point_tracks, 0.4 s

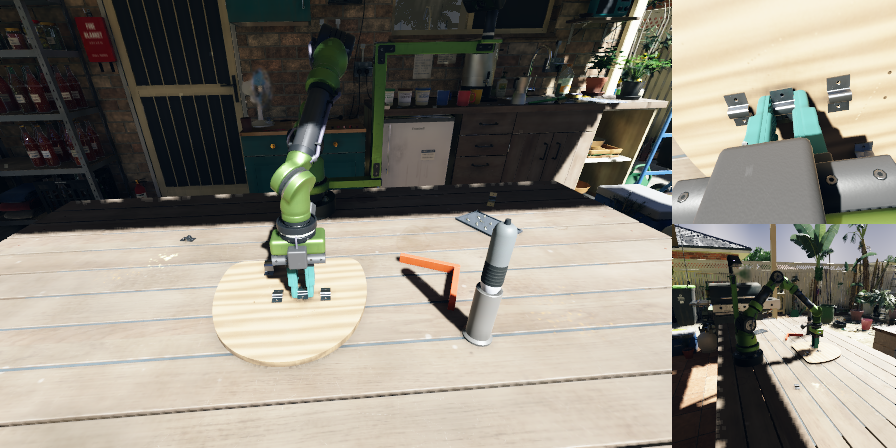R -65 126 602, 2 88 47, -100 4 -3, 20. Camera 422, -2 -88 -47
0: (297.0, 234.1, 0.546)
1: (311.9, 286.9, 0.603)
2: (291.5, 287.8, 0.602)

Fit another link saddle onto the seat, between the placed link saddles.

0: (297.8, 237.9, 0.552)
1: (311.2, 290.1, 0.608)
2: (292.9, 290.9, 0.607)
